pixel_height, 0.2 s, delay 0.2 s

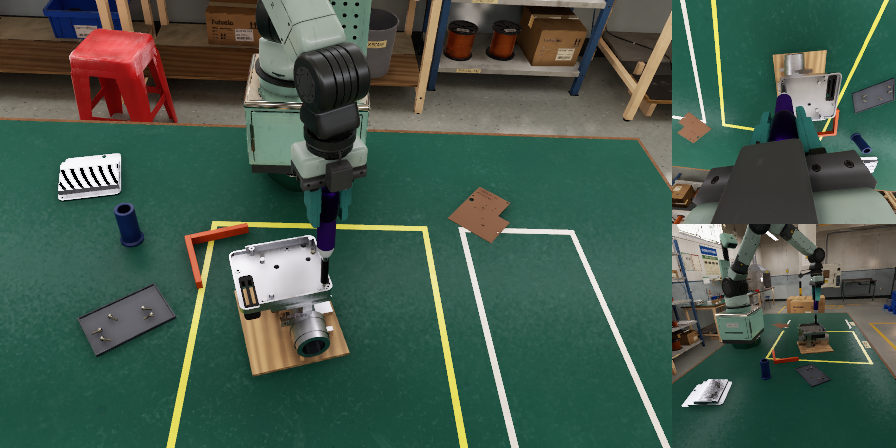R 15 579 619, 1 100 -1, -92 1 -39, 34. Camera 869, 3 70 72, 100 -5 0

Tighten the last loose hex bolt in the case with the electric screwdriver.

R327214286500500500492
